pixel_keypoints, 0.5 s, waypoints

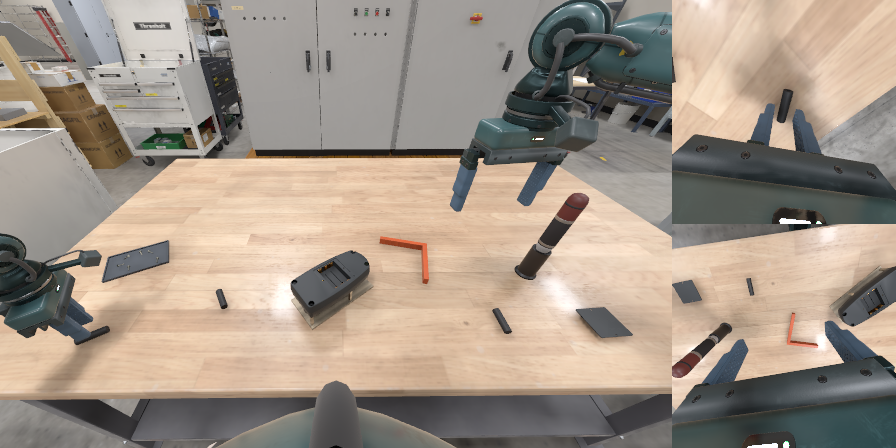R 251 -39 396, 0 78 63, -99 8 -10, 108. L -502 202 487, 2 77 64, 52 54 -67, 27. Base. Head 0 39. Camera 1264, 0 -78 -63

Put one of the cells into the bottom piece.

R690347500 L245592585263667545266639542 B500500500
